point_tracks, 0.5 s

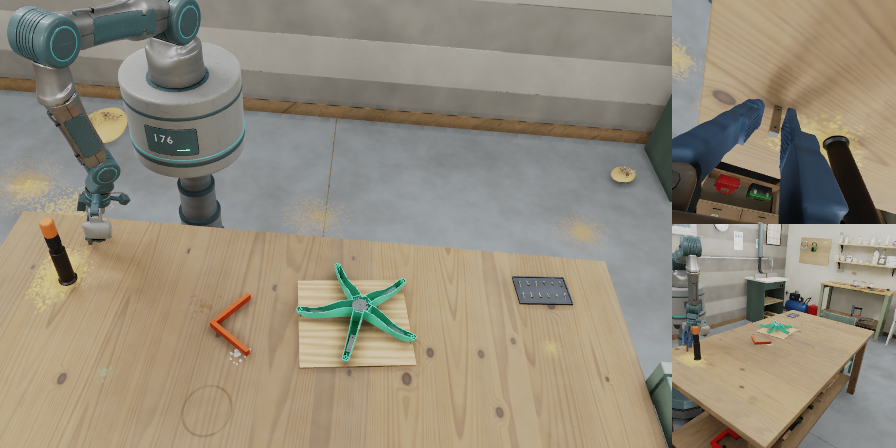R -676 32 1691, -34 72 61, 18 68 -71, 26. Base. Camera 1283, 6 -71 -70
0: (95.2, 202.6, 1.618)
1: (91.8, 228.9, 1.707)
2: (90.2, 240.5, 1.674)
base: (0.000, 0.000, 0.000)

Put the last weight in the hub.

0: (95.1, 202.6, 1.617)
1: (91.5, 230.9, 1.701)
2: (90.4, 238.3, 1.680)
